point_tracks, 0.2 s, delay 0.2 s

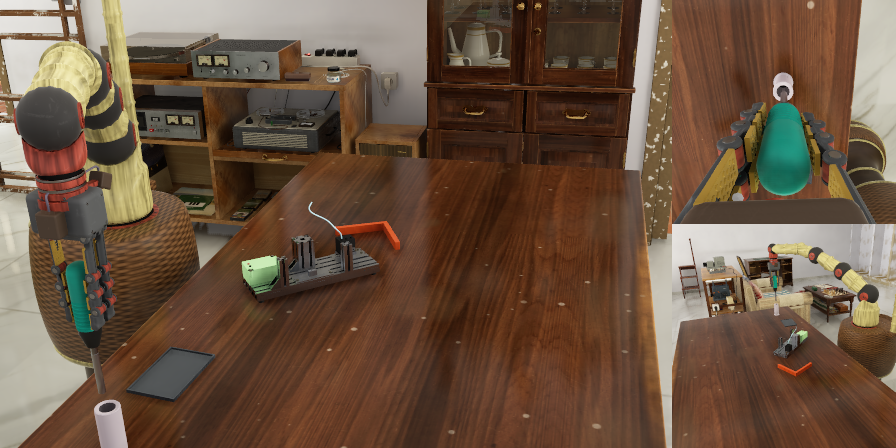R -353 119 1142, 5 92 40, -95 -8 29, 36. Base. Camera 809, -4 -92 -39
0: (70.3, 229.8, 1.095)
1: (102.3, 309.5, 1.134)
2: (68.4, 305.1, 1.151)
base: (0.000, 0.000, 0.000)

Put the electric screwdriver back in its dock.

0: (77.0, 254.6, 1.112)
1: (105.4, 331.8, 1.153)
2: (77.7, 328.0, 1.166)
